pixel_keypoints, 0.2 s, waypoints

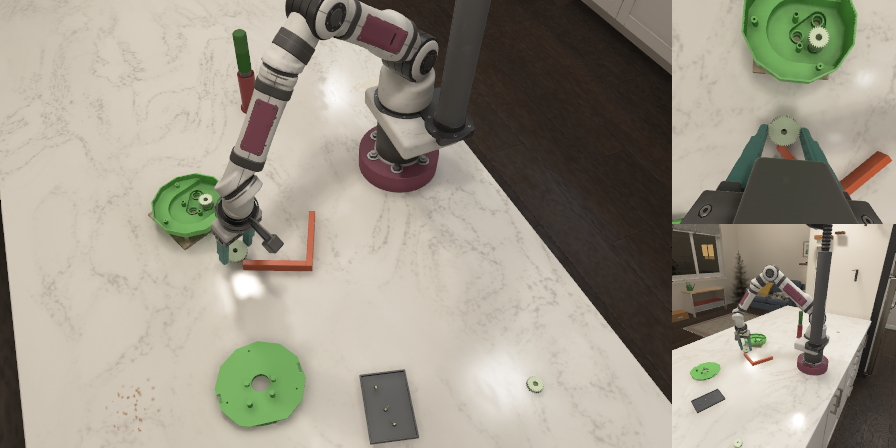R -190 47 1105, -17 43 88, 70 -58 42, 46. Camera 943, -1 -61 -80

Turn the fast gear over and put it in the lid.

R399493500388550501408519498
